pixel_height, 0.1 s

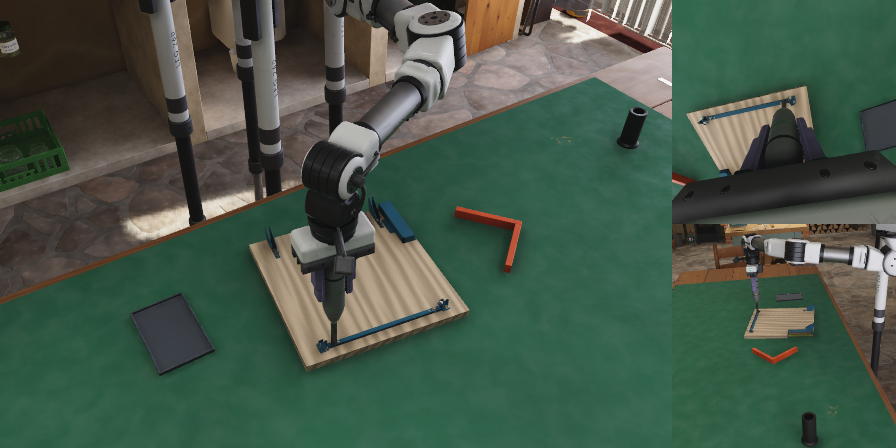R -3 745 680, 0 100 0, -92 0 -39, 35. Base. Camera 896, 0 67 74, 100 0 0

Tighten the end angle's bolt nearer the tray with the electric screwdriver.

R333289146500500500465 B500500500
